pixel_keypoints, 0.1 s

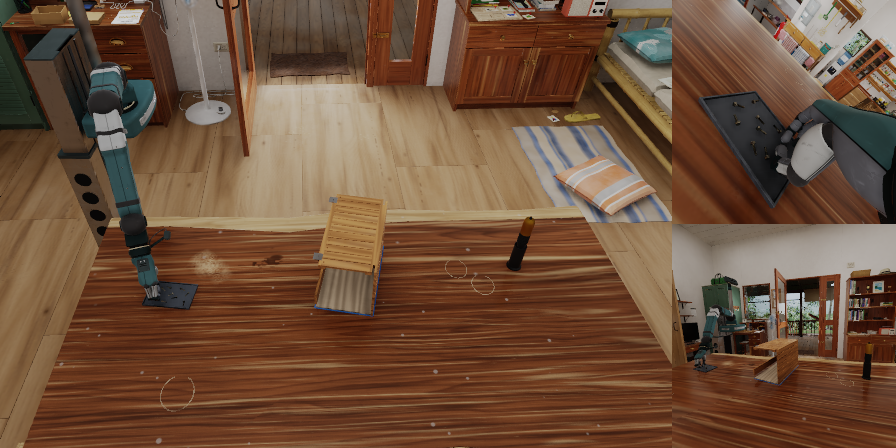R -551 224 1613, 9 79 60, 25 57 -78, 0, tips 18 36 107, 19 58 108, 7 43 74. Base. Camera 1282, 1 -73 -69

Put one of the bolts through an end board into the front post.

R311564502323603504322612499t500500500i500500500m500500500 B500500500
